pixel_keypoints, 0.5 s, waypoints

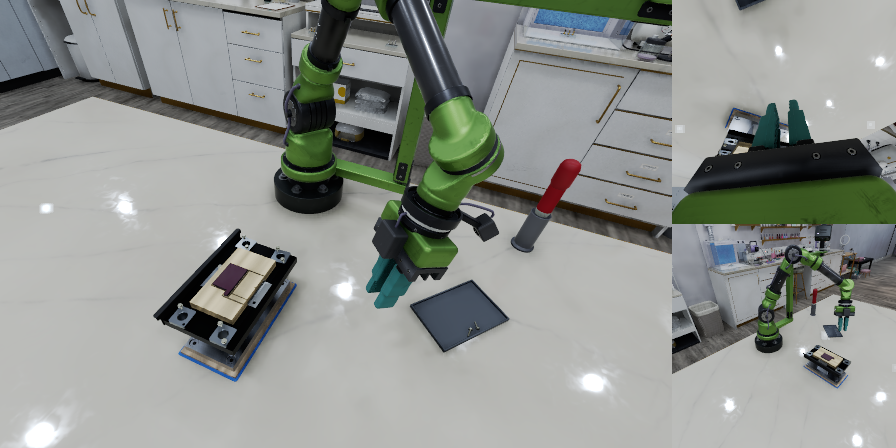R 63 94 452, -31 78 54, 34 63 -70, 17. Camera 500, 6 -74 -67

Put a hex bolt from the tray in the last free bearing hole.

R662537603619611598641631622
